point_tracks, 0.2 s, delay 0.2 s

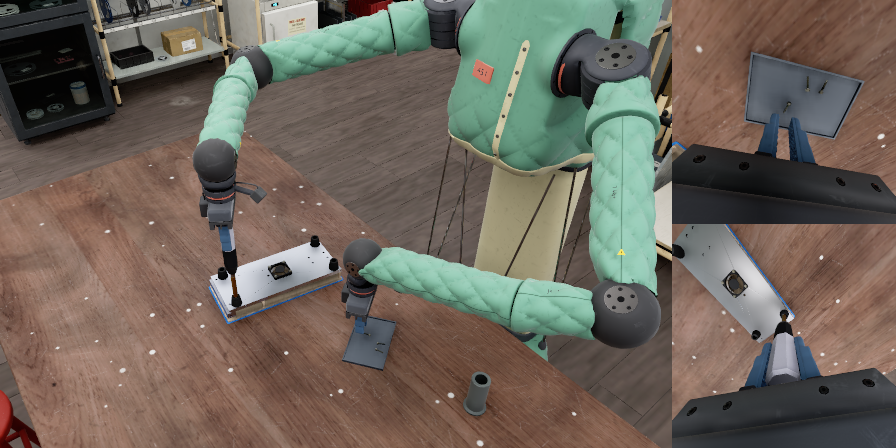R -242 36 1279, 0 79 62, 7 62 -78, 29. L 59 238 1354, 1 78 62, -28 60 -75, 15. Base. Camera 1061, 0 -78 -62
0: (219.7, 195.1, 1.205)
1: (227.2, 232.1, 1.298)
2: (225.5, 246.2, 1.259)
10: (361.4, 287.3, 1.280)
11: (358.3, 329.1, 1.341)
12: (362.0, 318.3, 1.367)
base: (0.000, 0.000, 0.000)

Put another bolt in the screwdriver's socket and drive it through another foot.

0: (219.2, 192.3, 1.200)
1: (226.6, 231.0, 1.290)
2: (225.2, 242.1, 1.259)
10: (361.5, 287.1, 1.280)
11: (358.4, 329.0, 1.341)
12: (362.1, 318.1, 1.367)
